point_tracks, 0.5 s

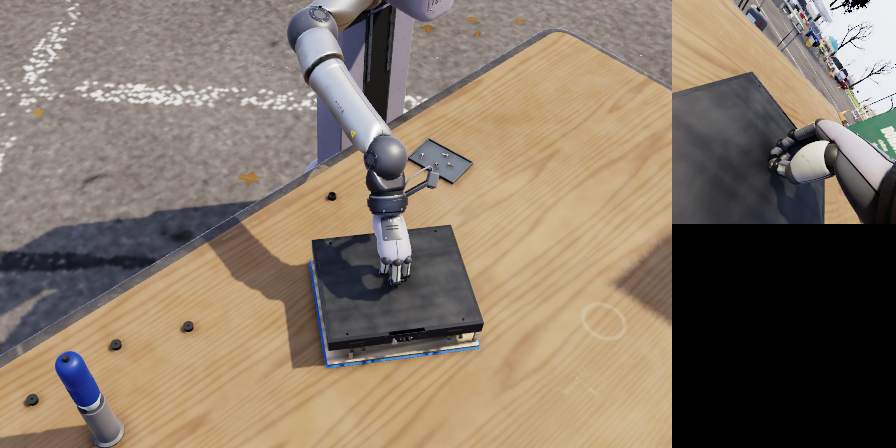R 100 85 1167, -2 69 72, 13 72 -68, 0, tips 13 34 103, 19 46 104, 5 47 104, -8 36 47. Base. Camera 1788, 1 -64 -77
0: (400.9, 224.1, 1.080)
1: (393.4, 268.9, 1.174)
2: (395.7, 278.1, 1.160)
3: (0.013, 0.034, 0.103)
4: (0.019, 0.046, 0.104)
5: (0.005, 0.047, 0.104)
6: (-0.008, 0.036, 0.047)
base: (0.000, 0.000, 0.000)

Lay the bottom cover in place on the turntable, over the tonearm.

0: (402.3, 224.5, 1.080)
1: (395.0, 268.7, 1.174)
2: (397.3, 277.9, 1.161)
3: (0.014, 0.044, 0.100)
4: (0.018, 0.041, 0.103)
5: (0.004, 0.043, 0.102)
